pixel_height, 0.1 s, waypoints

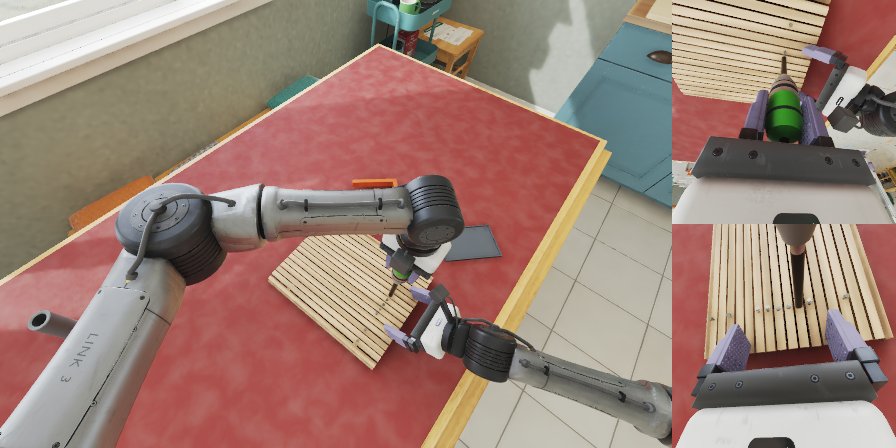R 149 632 175, -66 53 53, 63 0 78, 94. L 127 493 222, 0 100 -1, 78 0 -63, 37. Base. Head 0 58. Camera 680, 0 84 54, 100 0 0

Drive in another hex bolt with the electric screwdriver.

R404312047499500500500 L403266183500501500491 B500500500 E499500
